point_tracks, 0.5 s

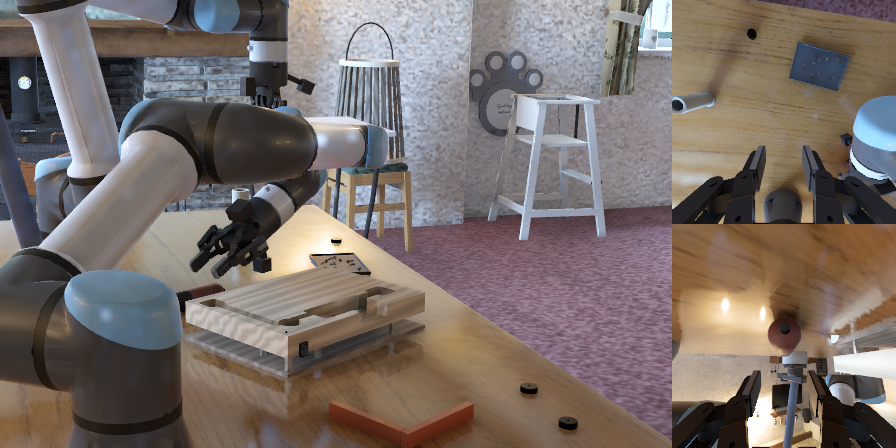R -217 69 1731, -59 60 -54, 75 16 -64, 51. L -135 -172 1979, -2 98 21, 44 20 -88, 41. Camera 525, 2 -97 -22
0: (254.1, 221.7, 1.796)
1: (196.6, 259.1, 1.754)
2: (223.9, 266.8, 1.709)
10: (267.5, 75.1, 1.954)
11: (272.7, 138.0, 1.953)
12: (261.1, 134.2, 2.006)

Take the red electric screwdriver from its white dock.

0: (254.6, 240.6, 1.803)
1: (197.4, 278.4, 1.760)
2: (224.6, 286.5, 1.715)
10: (267.4, 75.1, 1.954)
11: (272.7, 138.0, 1.953)
12: (261.1, 134.2, 2.006)
